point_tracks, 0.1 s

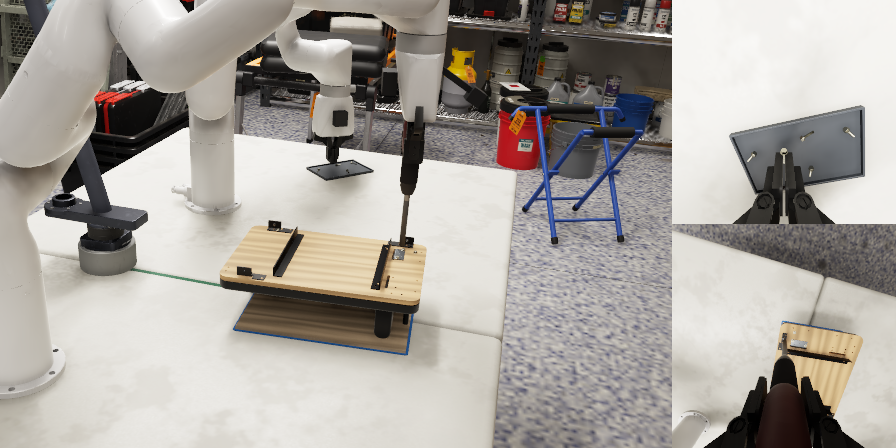R 123 -128 1128, -3 91 41, 0 41 -91, 34. L -9 -183 1801, -4 93 37, 94 -9 34, 2. Camera 610, 5 -91 -40
0: (417.6, 68.6, 1.079)
1: (409.9, 138.2, 1.153)
2: (413.1, 148.5, 1.104)
10: (333.5, 105.5, 1.757)
11: (335.4, 151.5, 1.805)
12: (327.4, 152.0, 1.797)

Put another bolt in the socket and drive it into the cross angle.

0: (417.4, 71.9, 1.081)
1: (410.4, 144.3, 1.140)
2: (411.6, 148.2, 1.122)
10: (333.5, 105.3, 1.757)
11: (335.2, 151.3, 1.804)
12: (327.7, 151.8, 1.797)
